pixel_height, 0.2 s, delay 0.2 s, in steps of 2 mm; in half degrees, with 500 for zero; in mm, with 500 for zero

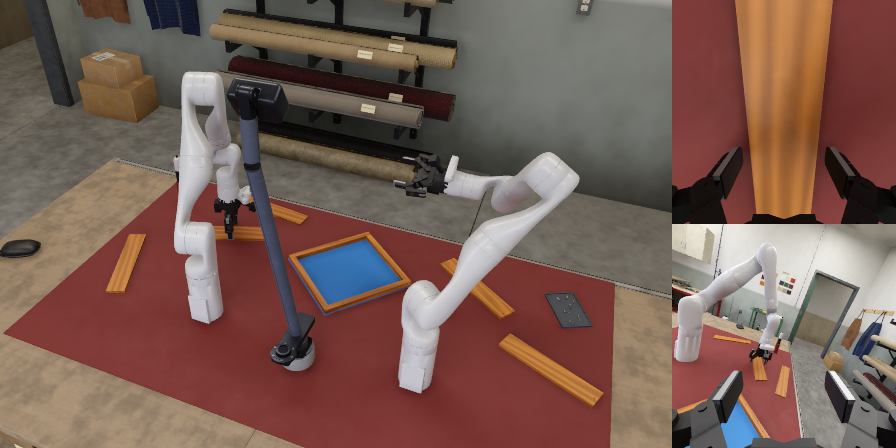R 213 935 1509, -93 0 37, 35 -34 87, 85. L -352 1290 1677, 0 100 -1, -1 -1 -100, 85. Camera 2074, 1 60 80, 100 -1 0

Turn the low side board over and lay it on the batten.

R401171569 L232229390501500500500
